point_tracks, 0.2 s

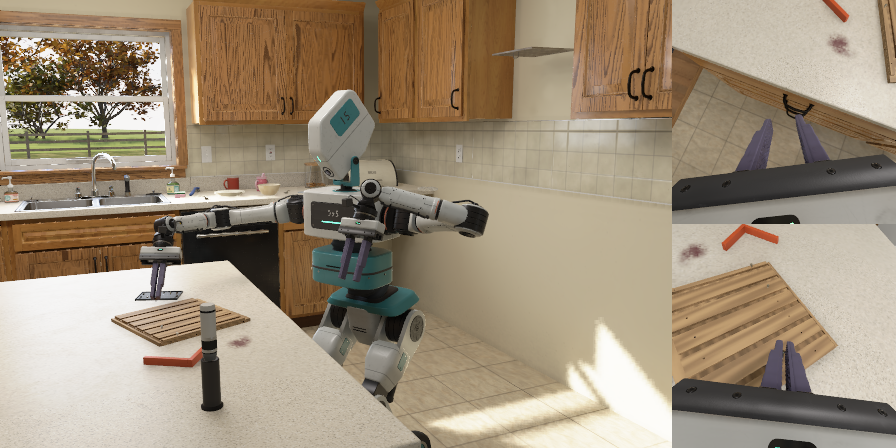R -577 226 1915, 3 85 -53, -100 -1 -7, 6. L 39 149 1710, -25 95 -18, -79 -9 61, 40. Base. Camera 594, -1 -99 -16
0: (159.3, 260.7, 1.979)
1: (158.7, 293.8, 1.916)
2: (150.4, 293.8, 1.914)
10: (358.9, 235.0, 1.732)
11: (340.4, 273.6, 1.728)
12: (357.2, 276.6, 1.692)
base: (0.000, 0.000, 0.000)

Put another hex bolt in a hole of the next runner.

0: (162.2, 266.9, 1.949)
1: (159.9, 297.2, 1.869)
2: (153.3, 297.3, 1.868)
10: (358.7, 235.1, 1.732)
11: (340.3, 273.7, 1.728)
12: (357.1, 276.7, 1.692)
